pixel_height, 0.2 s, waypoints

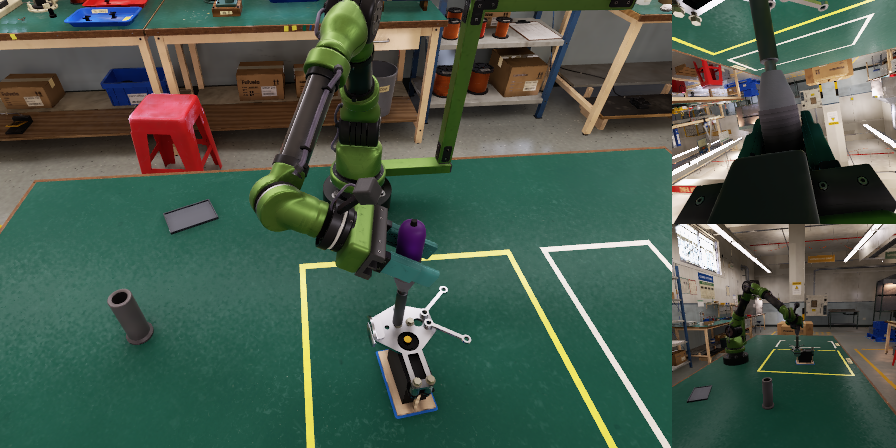R 124 432 383, 91 40 -11, 12 0 99, 40. Camera 683, 0 68 73, 100 0 0

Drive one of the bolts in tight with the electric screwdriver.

R424264244500500501490
